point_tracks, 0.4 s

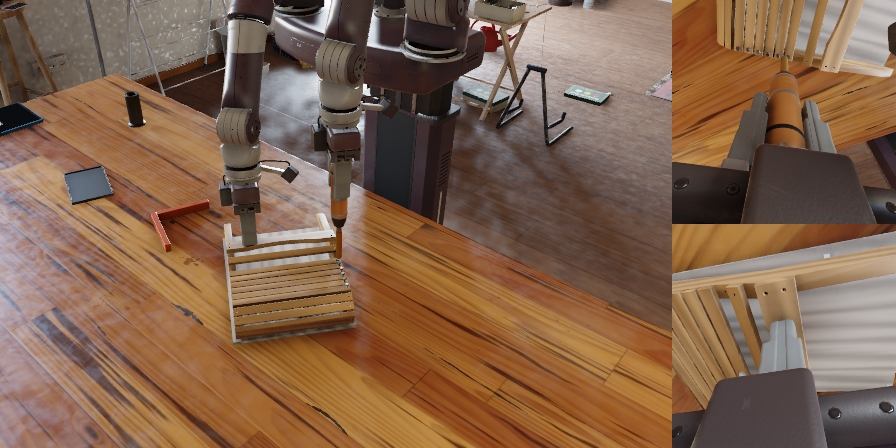R -167 27 1225, 2 89 45, -19 -44 88, 0. L 5 -68 1105, -1 81 58, -20 -57 79, 30. Base. Camera 825, 0 -81 -58
0: (242.8, 179.5, 1.170)
1: (248.7, 239.2, 1.216)
2: (248.0, 234.5, 1.233)
10: (339.1, 121.7, 1.035)
11: (335.2, 176.7, 1.125)
12: (341.1, 191.7, 1.085)
base: (0.000, 0.000, 0.000)

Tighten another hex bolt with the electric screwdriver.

0: (242.9, 180.7, 1.172)
1: (248.9, 240.3, 1.218)
2: (248.2, 235.4, 1.236)
10: (339.6, 124.3, 1.028)
11: (336.3, 181.1, 1.113)
12: (341.1, 193.1, 1.082)
base: (0.000, 0.000, 0.001)
